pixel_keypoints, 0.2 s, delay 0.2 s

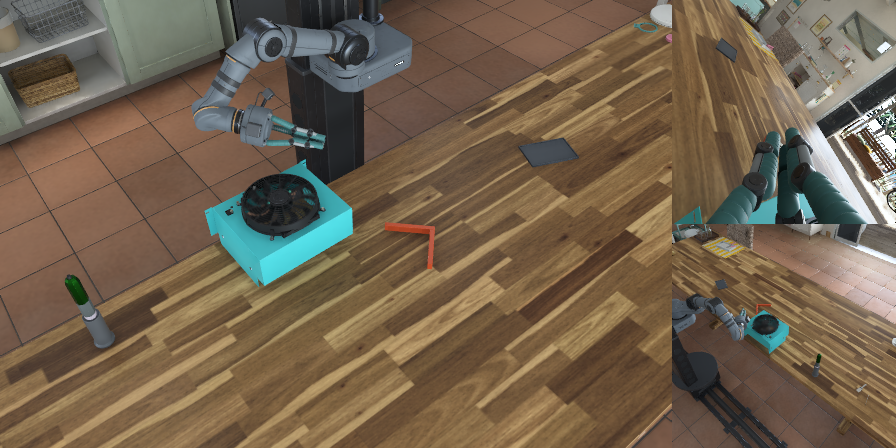R -41 -213 1572, 97 24 -2, 15 -65 -74, 9. Base. Camera 1205, -4 -69 -72

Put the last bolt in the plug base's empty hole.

R438359500482379498484371502 B498377499
